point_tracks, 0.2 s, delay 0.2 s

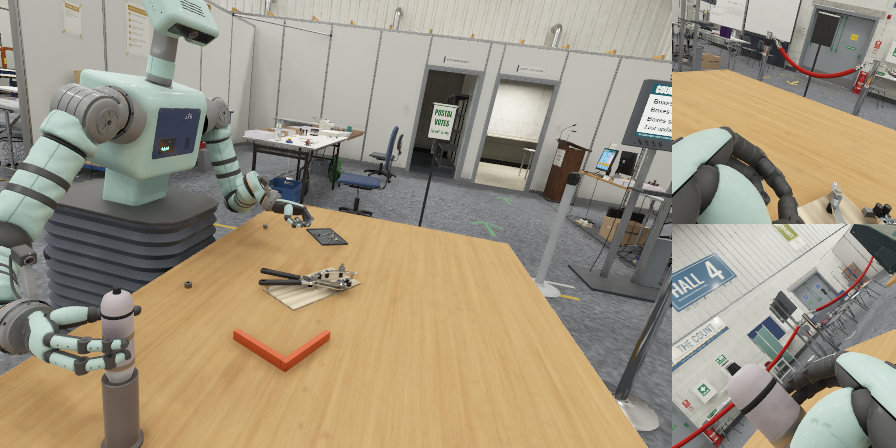R -245 121 444, 95 -3 32, 31 27 -91, 70, tips 13 -2 104, 18 81 105, 3 81 105. L -88 12 1054, 40 76 -52, -83 6 -55, 0, tips 15 -34 89, 16 -46 91, 6 -36 59. Base. Camera 449, 14 -94 -30
0: (-2.5, 340.7, 0.406)
1: (130.9, 308.9, 0.485)
2: (116.1, 349.3, 0.403)
3: (0.013, -0.002, 0.104)
4: (0.018, 0.081, 0.105)
5: (0.003, 0.081, 0.105)
10: (288.5, 196.0, 1.116)
11: (299.8, 227.6, 1.048)
12: (306.2, 227.1, 1.059)
13: (0.015, -0.034, 0.089)
14: (0.016, -0.046, 0.091)
15: (0.006, -0.036, 0.059)
base: (0.000, 0.000, 0.000)

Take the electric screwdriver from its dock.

0: (36.4, 339.0, 0.417)
1: (160.6, 308.1, 0.496)
2: (152.0, 347.5, 0.414)
4: (0.018, 0.080, 0.105)
10: (288.5, 196.0, 1.116)
11: (299.8, 227.5, 1.048)
12: (306.1, 227.1, 1.060)
13: (0.014, -0.032, 0.090)
14: (0.016, -0.047, 0.091)
15: (0.006, -0.037, 0.062)
